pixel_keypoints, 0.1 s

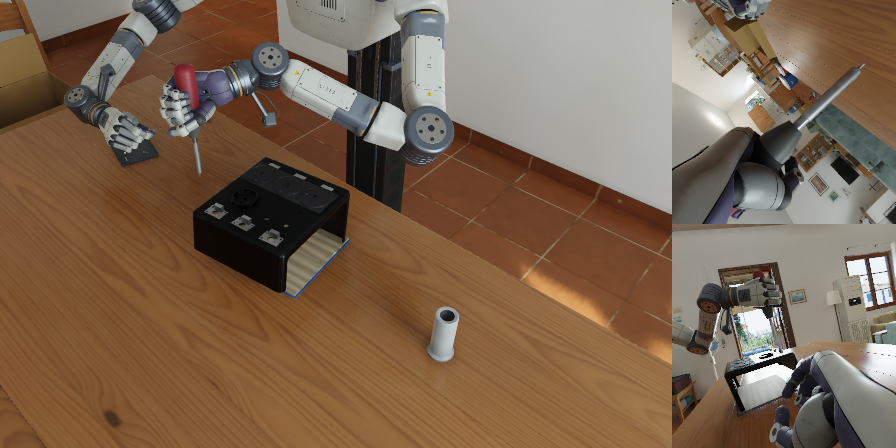R -416 -199 1323, 89 40 20, 10 24 -97, 2, tips 18 34 106, 19 60 108, 6 43 74, -10 40 66, -21 39 60. L -294 -171 1005, -40 64 -65, 89 12 -44, 0, tips 35 -58 105, 19 -34 73, 6 -35 74, -9 -30 72, -21 -28 70. Base. Camera 1611, 0 -75 -66

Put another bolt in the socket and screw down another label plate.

R269328501317368512318369518t500500500i500500500m500500500r500501500l500500500 L374321482349377477339377476t499488493i500491483m500492477r498489475l499487474 B500500500
